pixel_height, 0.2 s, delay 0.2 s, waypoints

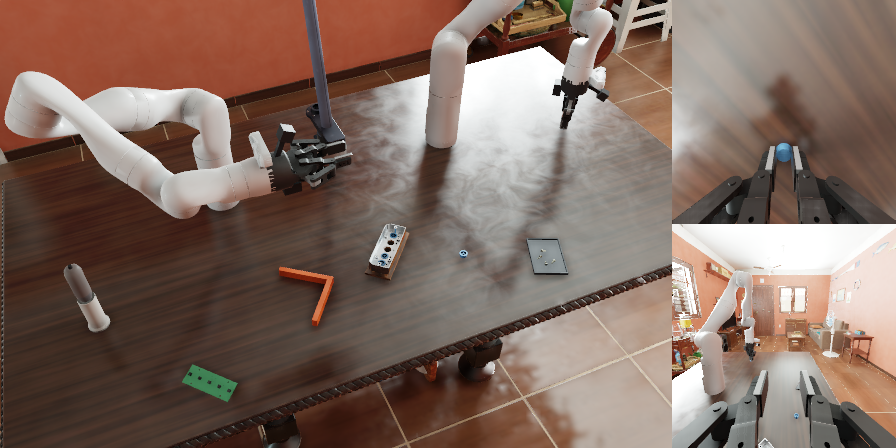R -30 764 967, 93 0 36, 36 0 -93, 35. L 628 1102 1526, 0 100 0, -33 -1 -94, 16. Camera 1132, -3 70 71, 100 4 0

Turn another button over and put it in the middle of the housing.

R336154368500500500495 L564118030500500500495
